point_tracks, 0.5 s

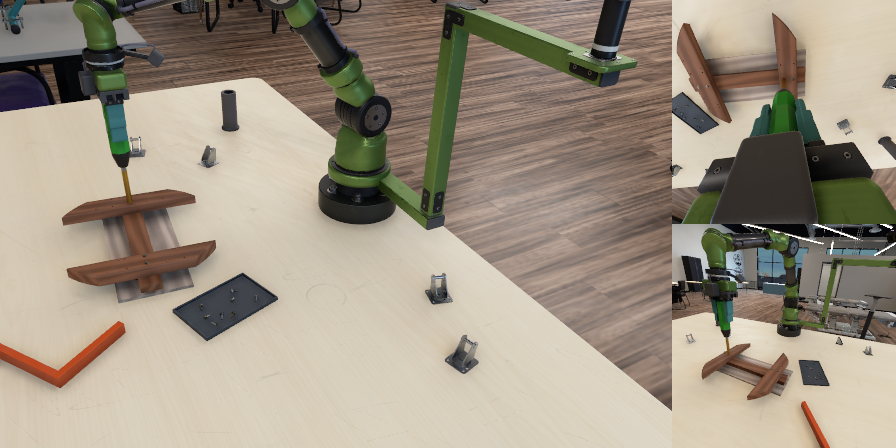R -409 -174 1135, -4 85 53, -48 -48 74, 33. Camera 674, 3 -84 -54
0: (105.0, 66.2, 1.071)
1: (118.6, 134.9, 1.115)
2: (112.5, 124.3, 1.154)

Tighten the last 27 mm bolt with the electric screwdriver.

0: (102.2, 59.9, 1.103)
1: (114.6, 125.9, 1.143)
2: (112.5, 123.5, 1.161)
